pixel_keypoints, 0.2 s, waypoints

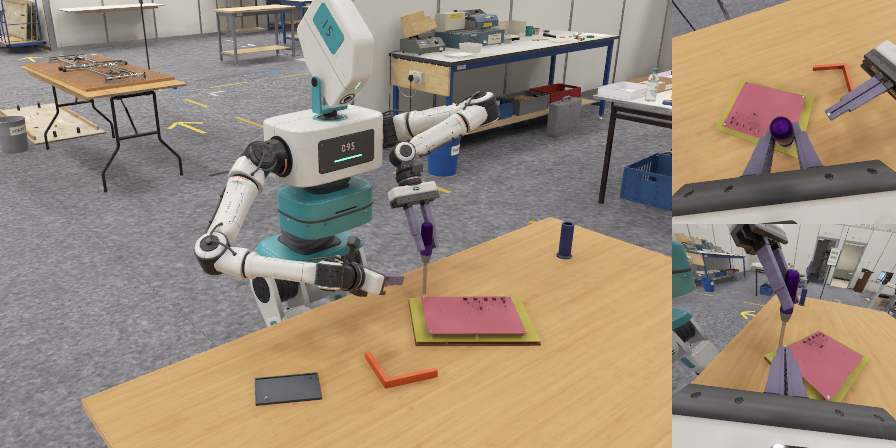R 159 144 1721, 67 10 73, 69 26 -67, 2. L 245 56 1775, 25 95 -17, -91 17 -37, 32. Base. Camera 925, -2 -92 -38

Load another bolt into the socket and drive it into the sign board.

R531578500558580499562582502 L578465500586530503593528496
